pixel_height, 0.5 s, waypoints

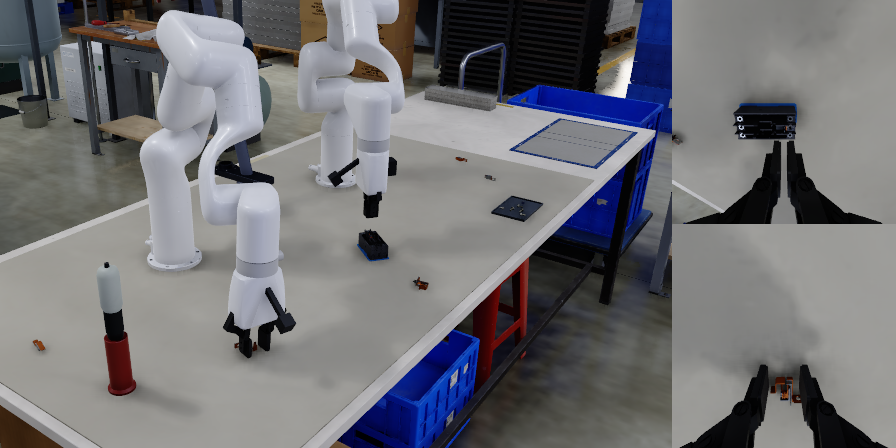R -138 761 1140, -5 100 -4, -77 -6 -63, 33. L 98 680 1600, 1 100 0, -29 0 96, 6. Camera 788, 1 41 91, 100 -2 0

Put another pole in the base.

R254339027500500499467 L370206108500500501502
